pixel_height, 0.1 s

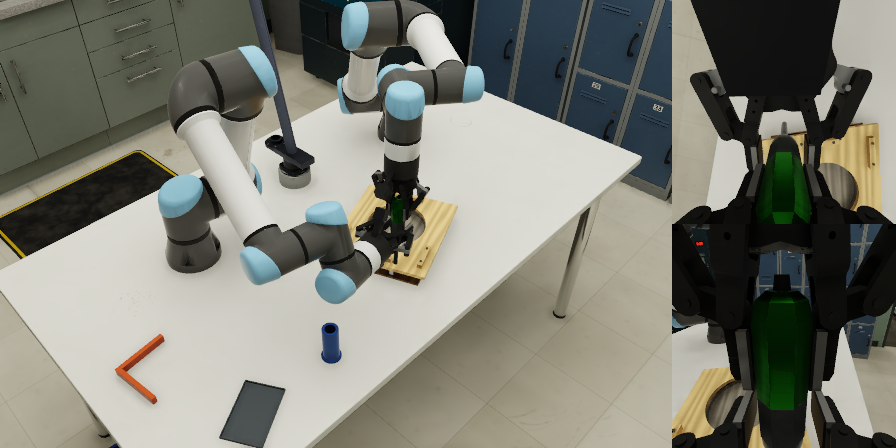R 111 965 1111, 51 19 84, 85 1 -52, 44. L 114 914 1117, -1 100 -1, -84 0 54, 30. Camera 1202, -2 65 76, 100 3 0

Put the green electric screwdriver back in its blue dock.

R396226237500501500474 L398207290500500500488
